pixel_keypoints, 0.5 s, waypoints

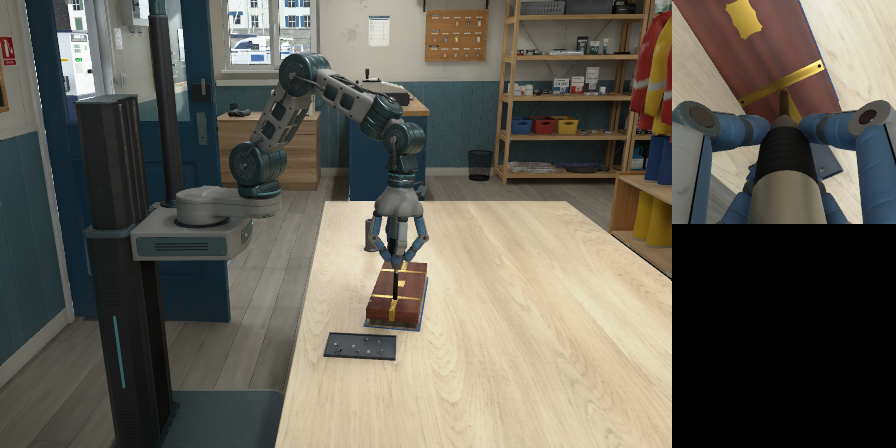R 133 70 1308, -5 97 24, 12 25 -96, 25, tips 0 -27 156, 29 0 156, 0 17 157, -16 0 157. Base. Camera 1374, -1 -95 -30

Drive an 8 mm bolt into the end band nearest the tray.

R562469501556544495559550506t501527485i456490470m507471480r529489480
